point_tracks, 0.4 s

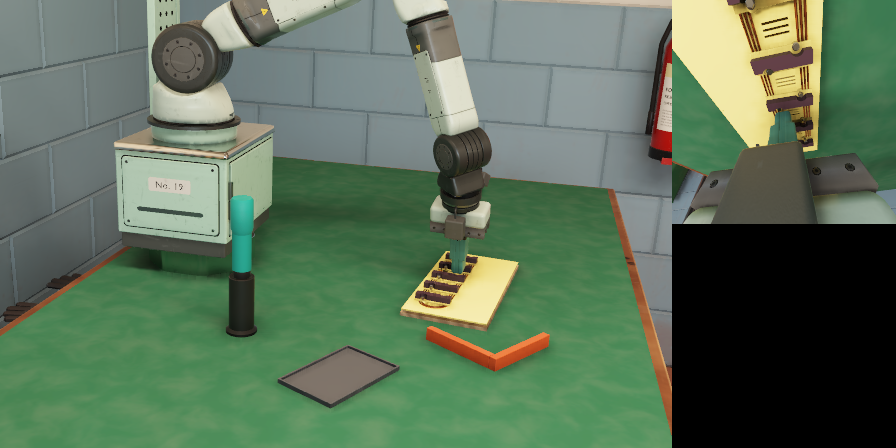R 219 71 1485, 5 86 51, -93 -15 33, 0. Camera 552, 4 -95 -31
0: (459.5, 204.5, 1.423)
1: (463.1, 263.8, 1.481)
2: (452.1, 262.0, 1.488)

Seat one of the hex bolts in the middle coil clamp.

0: (461.3, 202.2, 1.421)
1: (471.8, 262.8, 1.475)
2: (447.0, 258.7, 1.490)
